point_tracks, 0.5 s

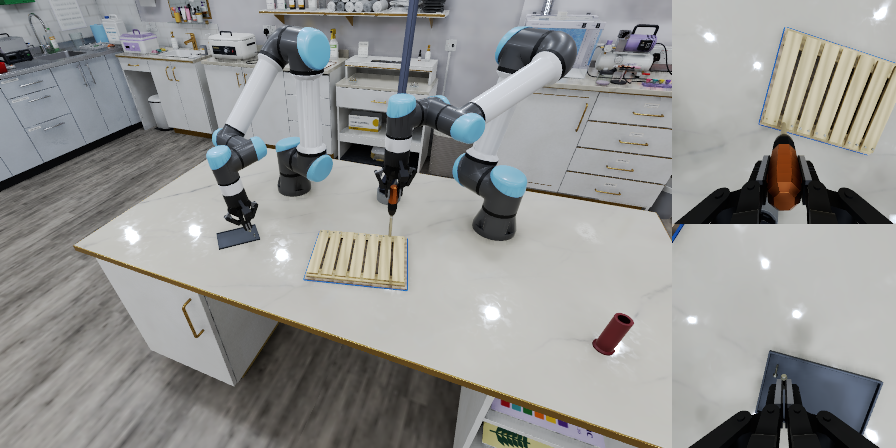R -321 3 1248, 16 78 61, -81 45 -37, 2. L 187 -106 1117, 2 81 59, -99 9 -9, 29. Camera 805, -3 -80 -60
0: (234.8, 196.4, 1.175)
1: (248.7, 222.5, 1.252)
2: (243.2, 225.2, 1.244)
10: (395.8, 155.8, 1.046)
11: (385.4, 190.7, 1.115)
12: (400.1, 189.5, 1.119)

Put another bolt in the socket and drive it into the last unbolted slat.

0: (246.2, 199.1, 1.175)
1: (270.8, 219.0, 1.246)
2: (268.7, 223.2, 1.234)
10: (396.1, 156.7, 1.049)
11: (388.2, 191.2, 1.118)
12: (397.2, 190.6, 1.120)
